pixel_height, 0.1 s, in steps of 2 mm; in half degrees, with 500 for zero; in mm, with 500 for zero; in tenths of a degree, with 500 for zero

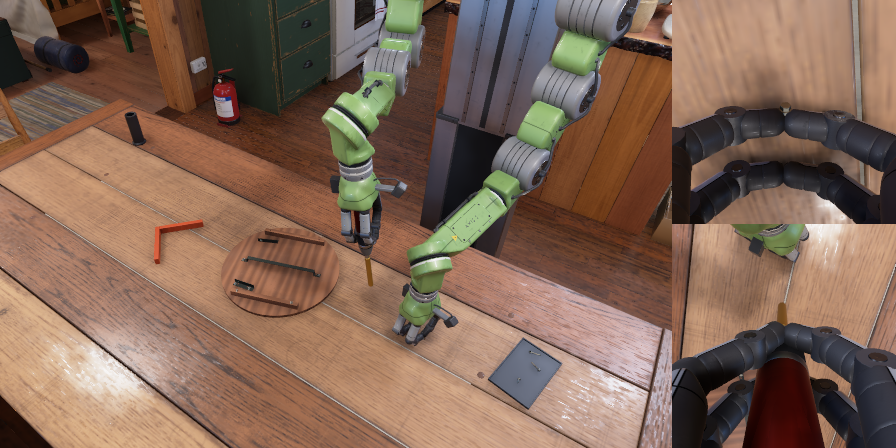R 54 664 690, 13 99 -6, -34 -2 -94, 0, tips 20 -5 145, 18 6 145, -18 8 145, -18 -11 146. L 182 953 658, 0 100 0, -73 0 -68, 0, tips 18 7 130, 18 -7 130, -18 -6 130, -18 7 130. Base. Camera 1710, 0 68 74, 100 0 0

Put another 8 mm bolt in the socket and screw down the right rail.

R364234523t498509496i500487494m500487493r500514494 L415332379500500500500t500499500i500503499m500503499r500498499 B500500500
